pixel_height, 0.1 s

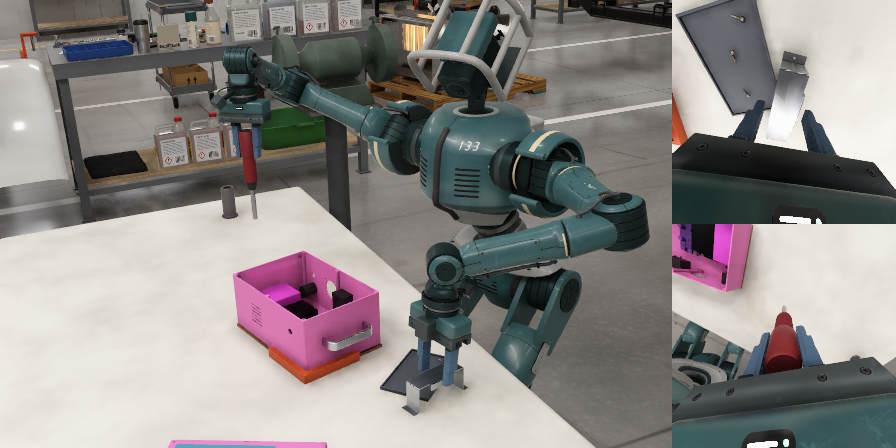R -225 505 1711, 0 100 -2, -94 1 35, 34. L 142 775 1191, -7 100 -3, 59 2 -80, 53. Base. Camera 833, -2 38 93, 100 5 0

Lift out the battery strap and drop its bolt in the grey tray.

R248151329500500500466 L434367064501500496500 B500500500
